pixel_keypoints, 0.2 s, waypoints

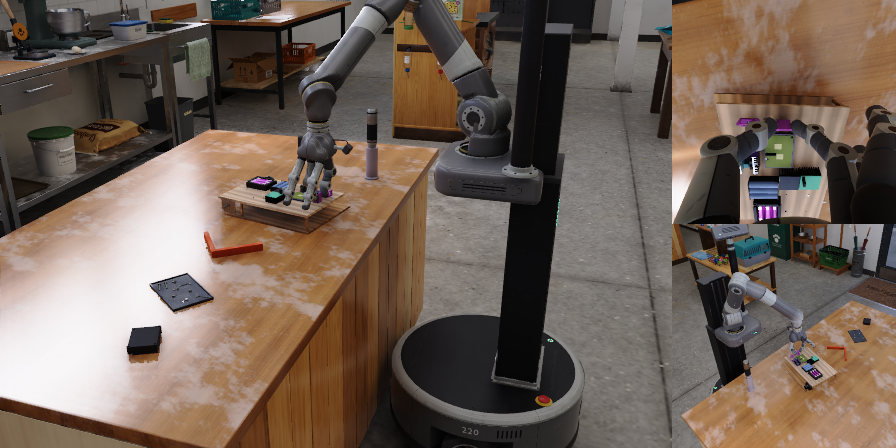R -47 -89 1902, 1 93 38, -53 32 -78, 17, tips 0 -21 176, 30 111 168, 0 19 178, -30 111 167. Base. Camera 751, -2 -92 -39

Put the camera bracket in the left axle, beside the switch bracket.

R482389500487447502478455498t500499500i500501499m500501500r500500500 B500500500
